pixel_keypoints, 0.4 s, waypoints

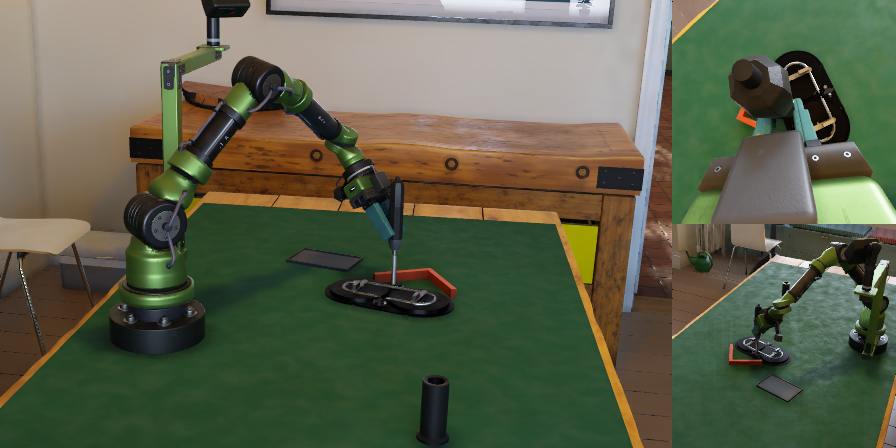R 114 14 1930, 47 87 -17, -63 20 -75, 28. Camera 1449, 3 -96 -29

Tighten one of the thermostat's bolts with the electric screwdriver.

R526435500557509494551511505
